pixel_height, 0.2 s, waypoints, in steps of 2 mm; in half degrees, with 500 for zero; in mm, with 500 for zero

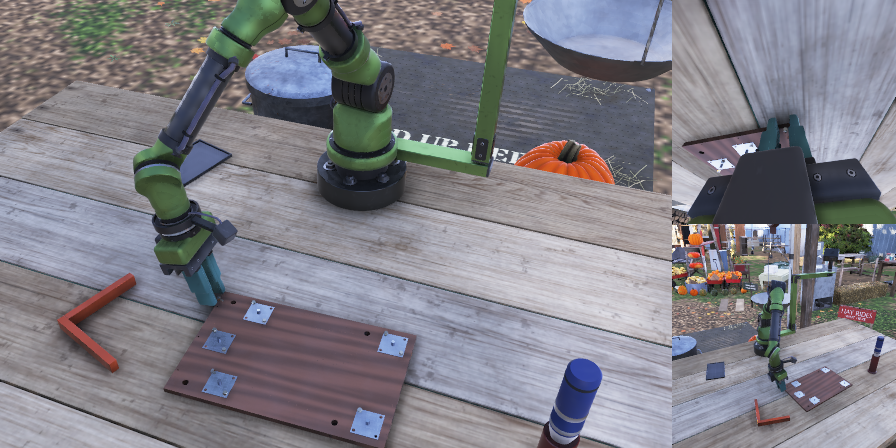R -203 720 710, 21 97 -8, 34 0 94, 17. Camera 1502, -1 64 77, 100 1 0

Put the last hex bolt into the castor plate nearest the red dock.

R209292391495497484500
